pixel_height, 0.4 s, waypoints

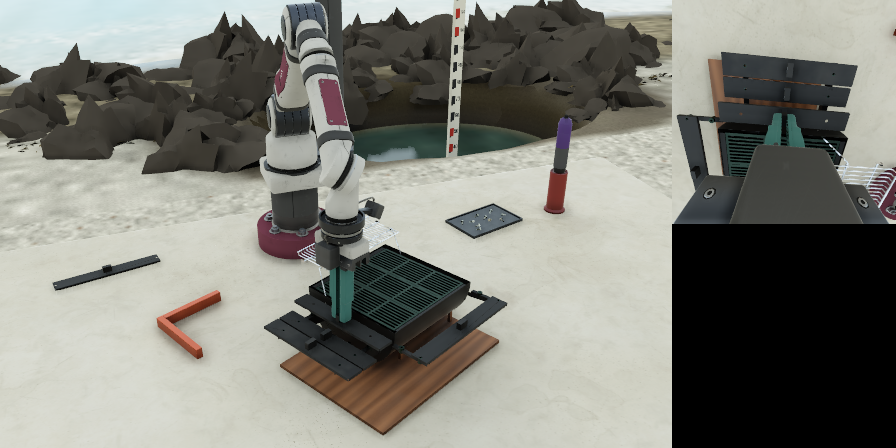R -9 663 944, -3 100 -2, -71 0 71, 7. Camera 773, -1 47 88, 100 3 0

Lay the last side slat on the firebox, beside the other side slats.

R340316100502500497493
